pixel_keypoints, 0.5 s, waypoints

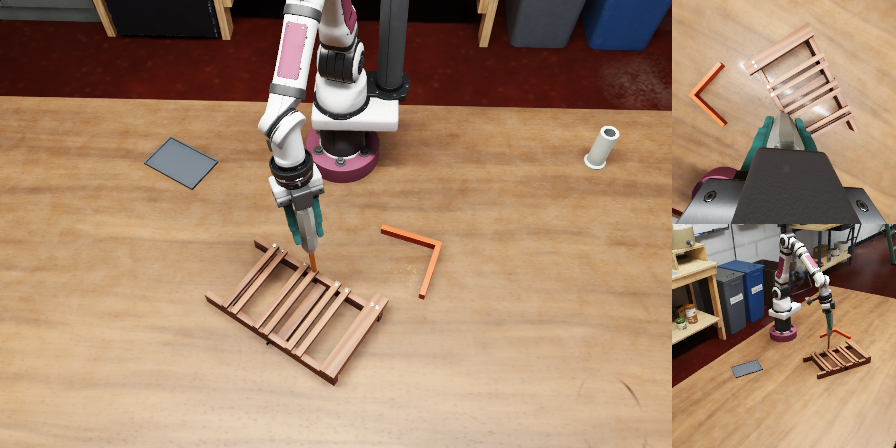R -50 17 1061, 13 69 72, -94 32 -14, 30. Camera 1084, -3 -55 -84

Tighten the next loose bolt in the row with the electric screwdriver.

R426458497458519494449526502
